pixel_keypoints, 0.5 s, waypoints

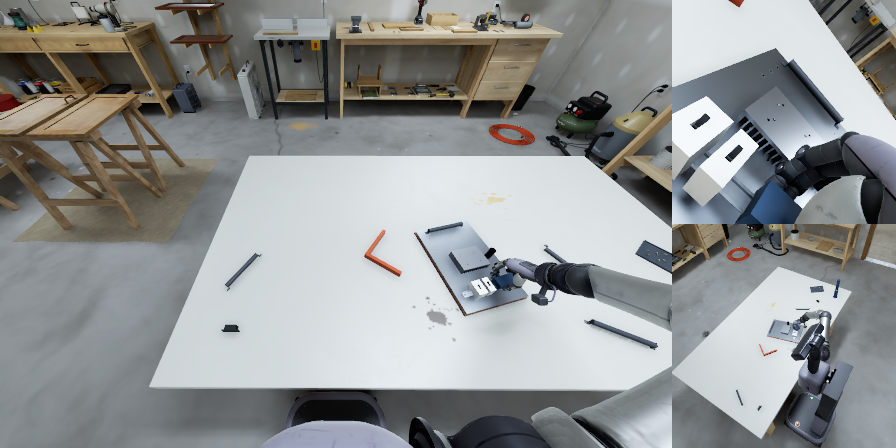R 477 166 670, -6 67 74, -27 -73 63, 24, tips 12 21 104, 20 57 105, 5 57 105, -9 36 47. Base. Head 0 50. Camera 1438, 0 -65 -76

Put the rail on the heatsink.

R690551512665592516658579502t501520494i499491497m500491497r500500500 B500500500
